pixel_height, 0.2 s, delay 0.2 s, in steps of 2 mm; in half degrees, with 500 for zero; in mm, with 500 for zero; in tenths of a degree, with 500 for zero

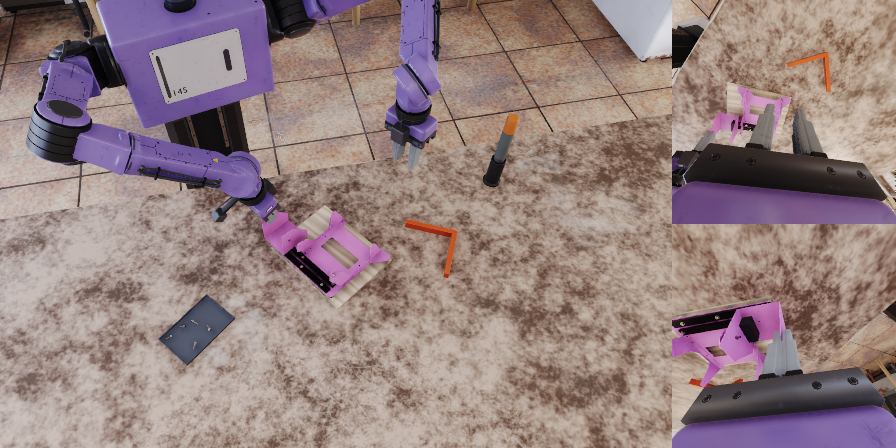R -161 1066 767, 18 97 18, -71 0 71, 0. L 149 884 793, 1 100 -1, 75 -1 -66, 28. Base. Camera 1932, 0 82 57, 100 0 0

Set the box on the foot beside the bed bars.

R272219430499500500499 L405156524 B500500500
